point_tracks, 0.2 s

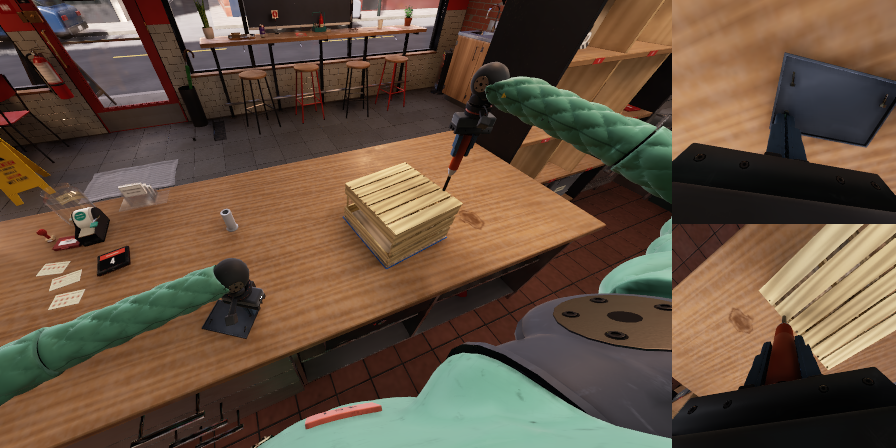R 410 -238 797, -1 70 72, -100 2 -4, 30. L -269 276 768, 0 69 72, -98 -15 14, 2. Base. Head -21 46. Camera 1521, 0 -69 -72
0: (474.4, 114.1, 0.711)
1: (466.5, 151.0, 0.798)
2: (451.6, 151.2, 0.796)
10: (240.0, 291.1, 0.681)
11: (247.5, 308.8, 0.769)
12: (253.8, 310.2, 0.766)
base: (0.000, 0.000, 0.000)
head: (-0.371, 0.802)

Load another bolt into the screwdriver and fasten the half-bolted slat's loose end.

0: (474.1, 114.4, 0.711)
1: (465.2, 151.3, 0.798)
2: (452.9, 151.6, 0.797)
10: (240.1, 291.3, 0.682)
11: (247.8, 309.0, 0.770)
12: (253.6, 310.3, 0.767)
